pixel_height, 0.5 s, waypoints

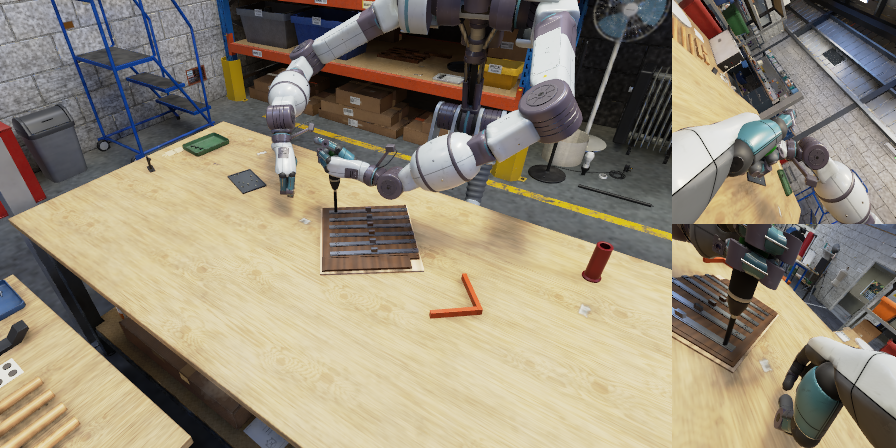R -174 784 1221, 0 100 0, 1 0 -100, 0, tips 24 43 133, 27 73 135, 9 54 93. L -41 627 1240, -40 -9 91, 91 2 41, 0, tips 85 -116 98, 31 -58 99, 7 -52 91. Base. Camera 844, -2 60 80, 100 3 0

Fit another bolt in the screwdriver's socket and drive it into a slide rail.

R290192060500500500501t500500500i500500500m500500500 L328146221501500500500t498499500i500500497m500499496 B500500500
